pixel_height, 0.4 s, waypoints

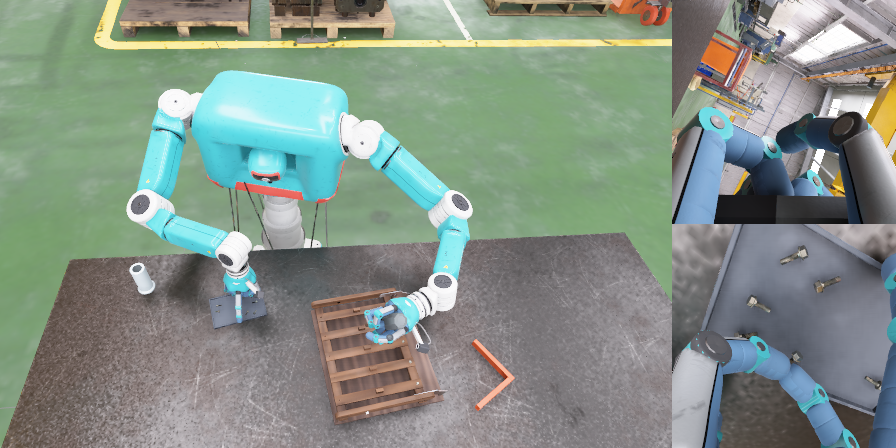R -215 1085 656, -1 100 0, -100 -1 0, 0, tips 0 -5 111, 75 0 122, 0 6 111, -75 0 122. L 106 873 436, -85 1 -53, 51 -26 -82, 0, tips 0 3 114, 6 0 78, 0 -11 77, -8 0 77. Base. Camera 1105, 3 76 65, 100 -4 0

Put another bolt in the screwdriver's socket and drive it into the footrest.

R242291051467470480500t500510492i500500500m500484485r500500500 L306337239522511511504t500500500i514500439m502488440r486498440 B500500500
